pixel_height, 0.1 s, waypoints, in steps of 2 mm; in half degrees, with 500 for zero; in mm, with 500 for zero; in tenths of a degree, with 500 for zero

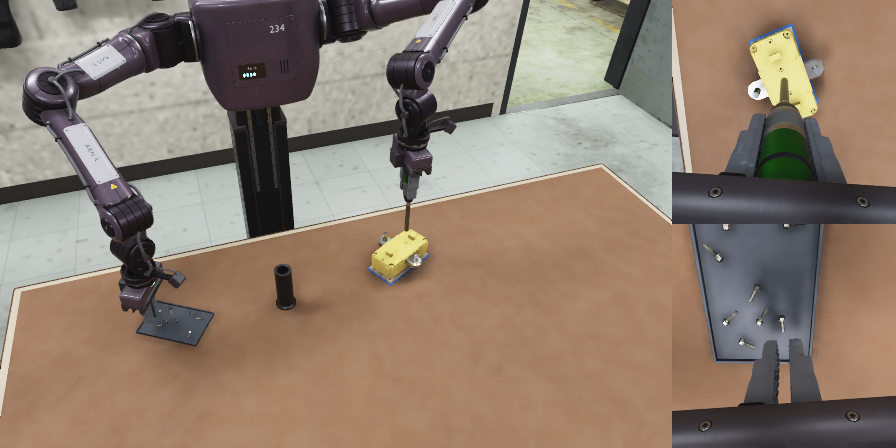R -421 935 784, -7 100 1, -16 0 -99, 8. L 159 746 993, 0 100 1, 31 1 -95, 29. Base. Camera 1736, -1 65 76, 100 1 0

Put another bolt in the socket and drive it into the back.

R152318393500500500501 L407188495500501500471 B500500500
